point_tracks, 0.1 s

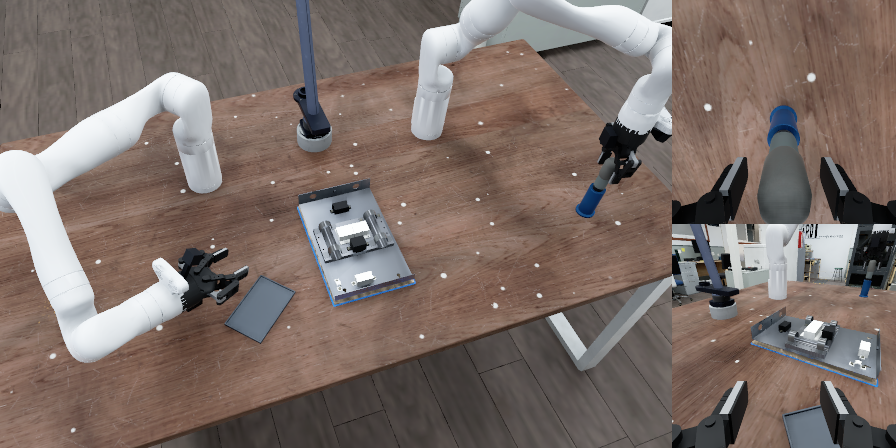R -225 86 1161, 66 -39 65, 73 54 -42, 60. L 656 -136 1309, 1 62 78, 9 78 -62, 60. Camera 1096, 1 -62 -78
0: (181.8, 289.6, 1.084)
1: (217.1, 252.8, 1.178)
2: (241.5, 274.2, 1.144)
10: (629.9, 128.3, 1.215)
11: (615.9, 178.6, 1.284)
12: (602.5, 154.6, 1.334)

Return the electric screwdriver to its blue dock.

0: (181.8, 289.6, 1.084)
1: (217.1, 252.8, 1.178)
2: (241.6, 274.2, 1.144)
10: (630.4, 127.3, 1.213)
11: (616.5, 177.7, 1.282)
12: (603.0, 153.8, 1.331)
